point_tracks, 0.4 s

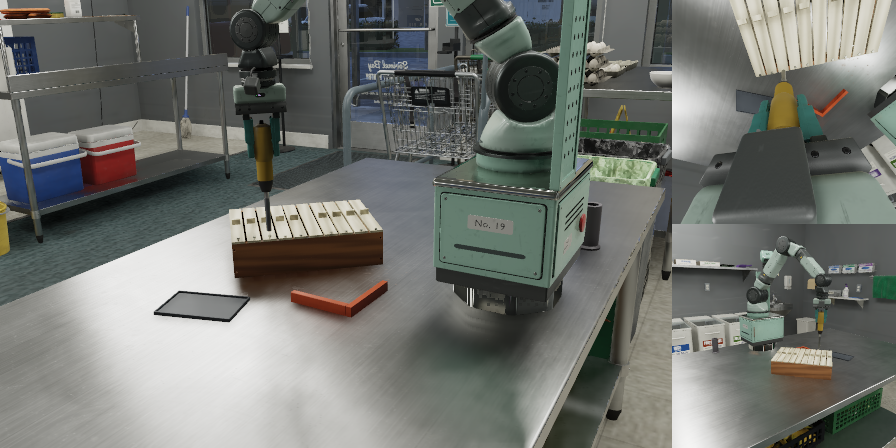R -140 -143 1263, 4 95 31, 99 -9 15, 37. Camera 513, -3 -95 -31
0: (257.9, 85.7, 1.225)
1: (247.6, 149.9, 1.259)
2: (277.2, 147.8, 1.267)

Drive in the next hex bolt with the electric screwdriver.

0: (258.5, 88.5, 1.226)
1: (257.7, 151.9, 1.262)
2: (268.3, 151.1, 1.265)
